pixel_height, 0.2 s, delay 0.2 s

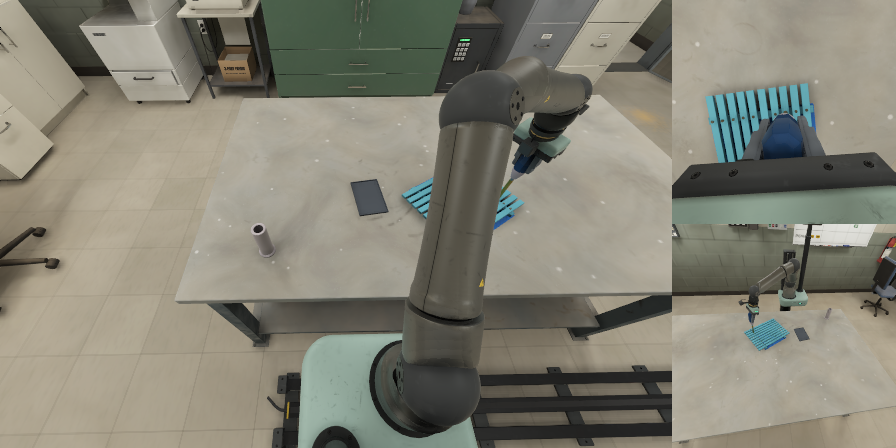R 528 505 560, 23 97 13, 50 0 -86, 33. Base. Camera 674, 0 82 57, 100 0 0

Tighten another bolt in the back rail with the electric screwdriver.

R522164165500500500490
